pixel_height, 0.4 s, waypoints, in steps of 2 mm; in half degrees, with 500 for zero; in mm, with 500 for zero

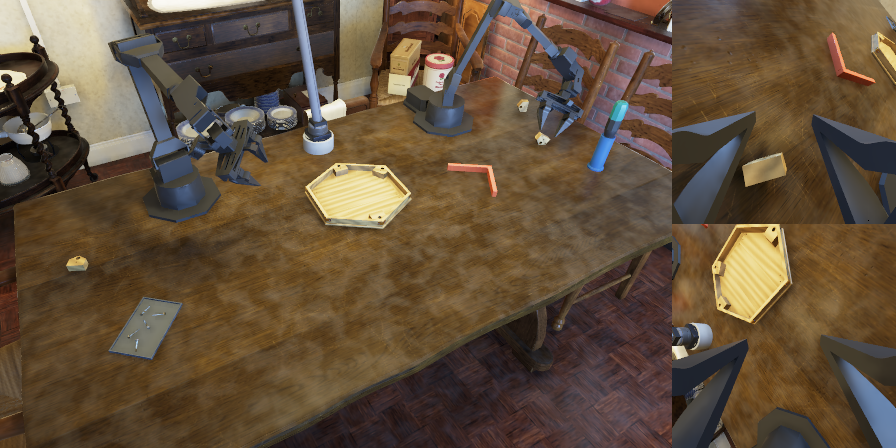R -186 666 955, 46 85 27, -19 39 -90, 66. L 680 791 1360, -42 65 -63, -90 -38 21, 51. Camera 1619, 0 66 75, 100 0 0

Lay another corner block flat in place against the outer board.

R258170477 L548124409500462513500
